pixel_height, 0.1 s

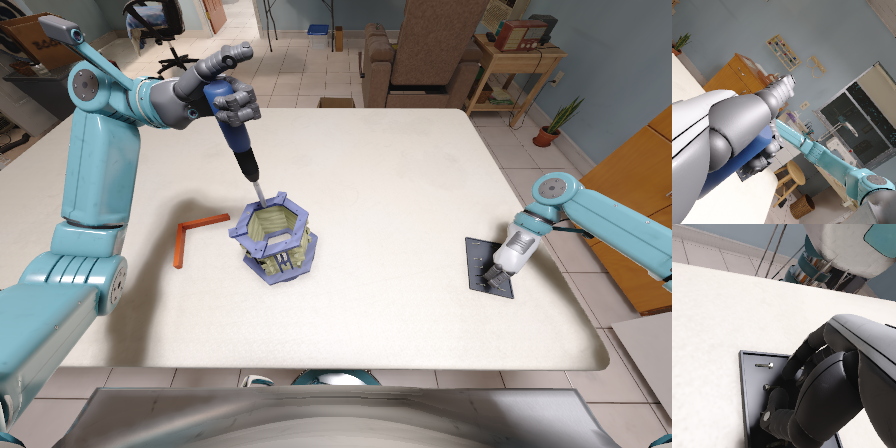R 386 517 203, 10 99 -12, -77 0 -64, 5, tips 18 32 106, 18 62 108, 7 43 74. L -118 147 254, 63 -3 -77, -77 -5 -63, 0, tips 66 -94 79, 21 -45 80, 5 -42 79. Base. Head 0 55. Camera 525, 0 82 57, 100 0 0

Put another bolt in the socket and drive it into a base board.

R496277009500500500501t499499500i500500500m500500500 L236118379501500500500t499499500i500500496m500500495
